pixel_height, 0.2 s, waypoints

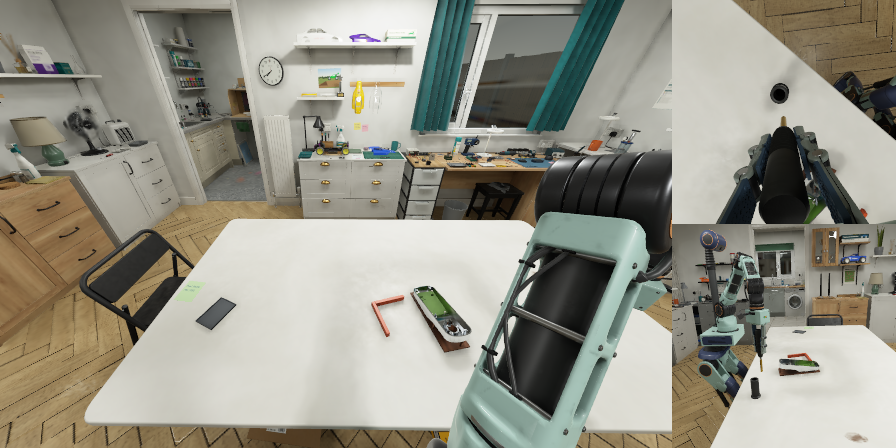R 588 494 320, 0 100 0, -60 0 -80, 30. Base. Head 1 33. Camera 726, 0 54 84, 100 0 0

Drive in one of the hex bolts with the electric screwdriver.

R553312232500502500485 B500499500 E500500
